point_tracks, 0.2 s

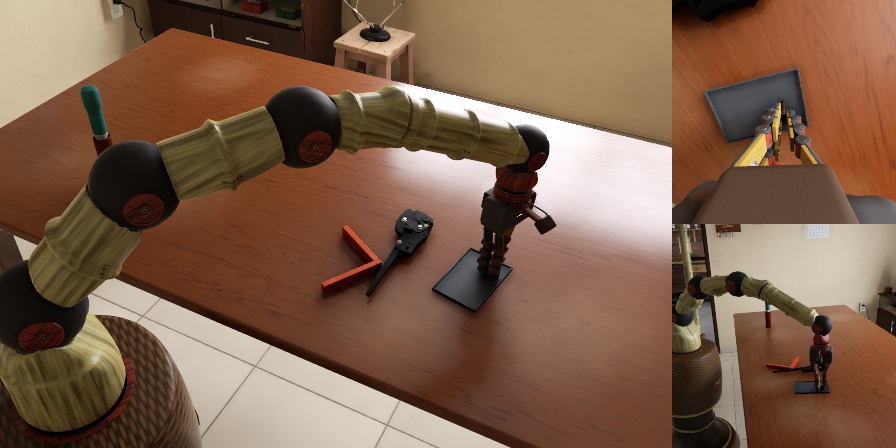R 306 82 1262, -3 75 67, 76 -42 50, 8. Base. Camera 901, 0 -76 -65
0: (504.0, 218.8, 1.182)
1: (487.0, 268.2, 1.255)
2: (496.4, 261.7, 1.269)
base: (0.000, 0.000, 0.000)

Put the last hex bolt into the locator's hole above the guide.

0: (504.1, 219.5, 1.182)
1: (487.3, 268.4, 1.256)
2: (496.0, 262.3, 1.269)
